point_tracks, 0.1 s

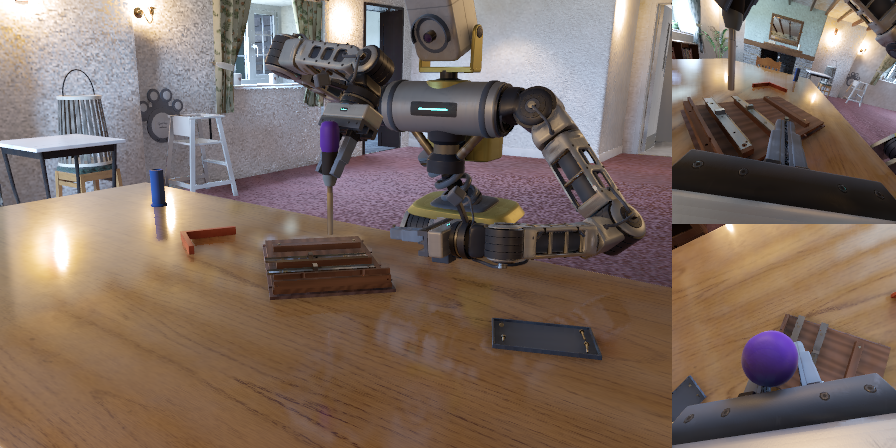R -11 -100 1036, -38 92 -11, -66 -19 72, 29. L 119 17 1098, -79 -7 60, 60 -21 77, 2. Base. Camera 1151, 0 -97 -26
0: (354.2, 108.3, 1.049)
1: (337.9, 169.3, 1.018)
2: (320.1, 166.1, 1.053)
10: (455.0, 237.4, 1.026)
11: (400.2, 230.8, 1.107)
12: (394.3, 233.3, 1.090)
base: (0.000, 0.000, 0.000)

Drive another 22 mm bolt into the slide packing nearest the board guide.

0: (376.7, 101.1, 1.058)
1: (355.7, 160.5, 1.038)
2: (348.2, 159.3, 1.052)
10: (455.0, 237.4, 1.026)
11: (400.0, 230.9, 1.106)
12: (394.6, 233.2, 1.091)
